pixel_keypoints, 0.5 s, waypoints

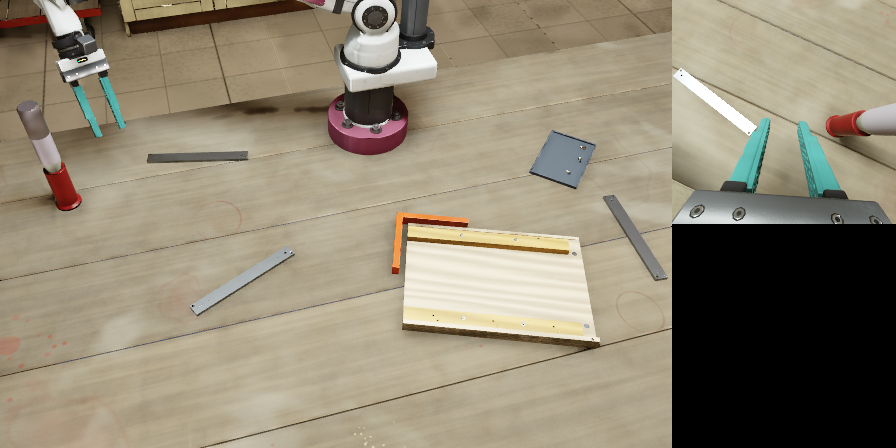R -430 -184 1236, 27 89 37, -82 41 -40, 35. Camera 1668, 0 -67 -74

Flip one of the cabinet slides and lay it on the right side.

R276289510306353545293379535
